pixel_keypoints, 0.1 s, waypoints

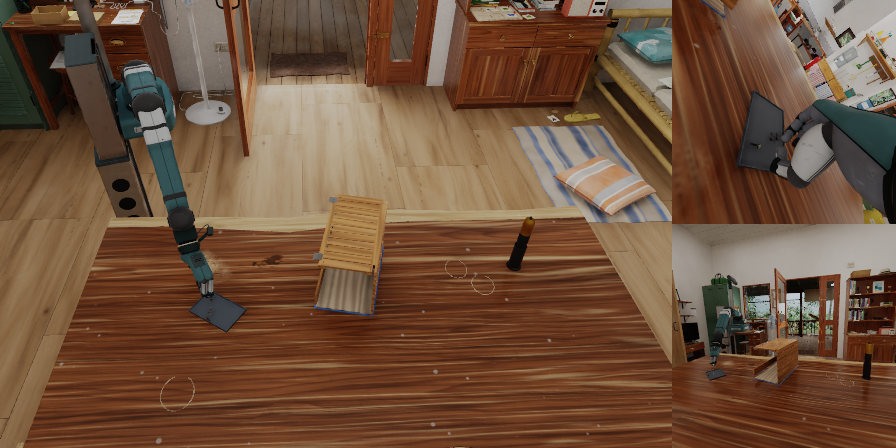R -398 210 1573, -9 83 55, 56 50 -66, 2, tips 17 34 106, 18 60 108, 6 43 74. Base. Camera 1282, 1 -73 -69

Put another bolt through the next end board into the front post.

R369559505369604503371607506t500500500i500500500m500500500 B500500499
